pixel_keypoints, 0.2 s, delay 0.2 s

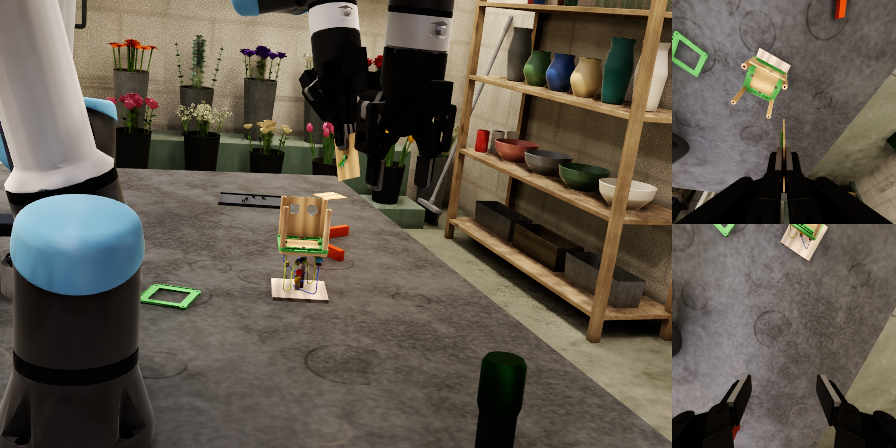R 78 -61 973, -10 96 26, 80 -7 59, 69. L 13 -136 1203, 9 100 -3, 83 -6 55, 1. Camera 439, 10 -96 -26

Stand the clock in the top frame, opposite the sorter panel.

R574277501535427500589423500 L498244473497367489493367486
